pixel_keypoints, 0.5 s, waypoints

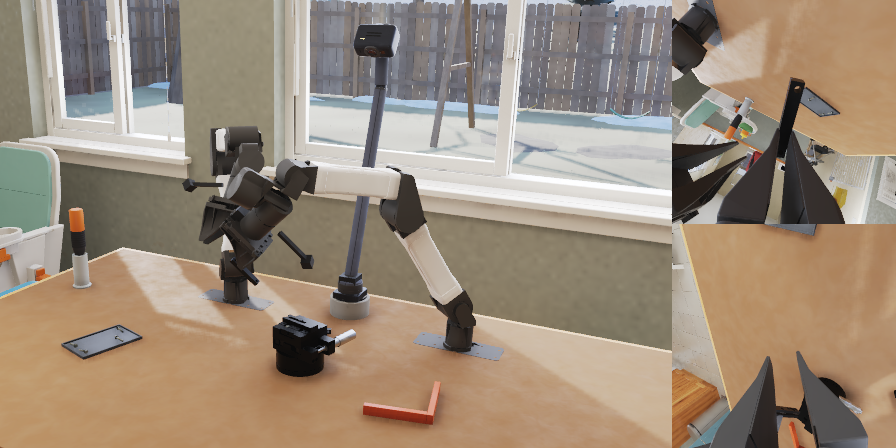R -292 30 1603, -26 94 -21, 20 27 94, 24. L -195 85 1523, -62 50 60, -35 51 -78, 10. Camera 728, 2 -96 -28

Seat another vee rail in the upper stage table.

R367443503357520511375522509 L456517521438590509443585505
